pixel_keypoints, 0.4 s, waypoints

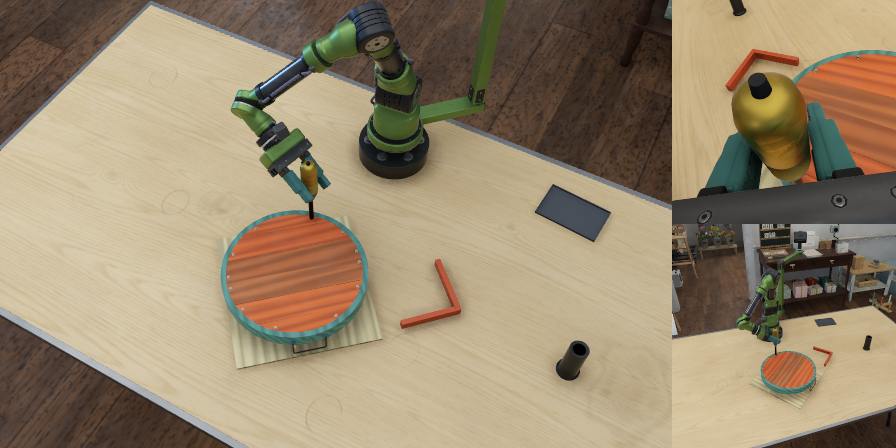R -43 -71 1589, 63 78 7, -70 60 -40, 40. Camera 1468, -1 -56 -83

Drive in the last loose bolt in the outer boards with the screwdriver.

R442380502482444497475453507
